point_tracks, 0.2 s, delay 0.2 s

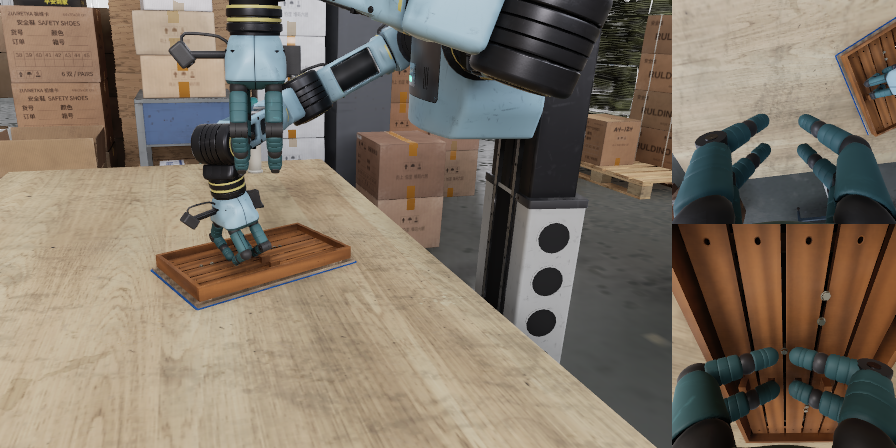R -165 68 996, 12 90 42, -62 -26 74, 8, tips 19 -12 109, 19 12 109, -19 12 109, -19 -12 109. L -89 -79 646, -1 95 32, -10 -32 94, 29, tips 19 22 130, 19 -23 131, -19 -23 131, -19 23 131. Base. Camera 411, 2 -95 -32
0: (229.9, 199.7, 0.945)
1: (247.0, 263.7, 0.986)
2: (239.1, 258.7, 1.006)
3: (0.019, -0.012, 0.109)
4: (0.019, 0.012, 0.109)
5: (-0.019, 0.012, 0.109)
6: (-0.019, -0.012, 0.109)
10: (254.4, 46.5, 0.607)
11: (258.6, 150.7, 0.669)
12: (257.4, 159.6, 0.622)
13: (0.019, 0.022, 0.130)
14: (0.019, -0.023, 0.131)
15: (-0.019, -0.023, 0.131)
16: (-0.019, 0.023, 0.131)
base: (0.000, 0.000, 0.000)

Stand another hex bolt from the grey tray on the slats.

0: (231.7, 186.7, 0.942)
1: (248.9, 251.4, 0.982)
2: (240.9, 246.7, 1.003)
4: (0.019, 0.013, 0.109)
6: (-0.019, -0.012, 0.108)
10: (254.4, 46.6, 0.607)
11: (258.6, 150.8, 0.669)
12: (257.4, 159.6, 0.622)
13: (0.019, 0.023, 0.130)
14: (0.019, -0.022, 0.131)
15: (-0.019, -0.022, 0.131)
base: (0.000, 0.000, 0.001)
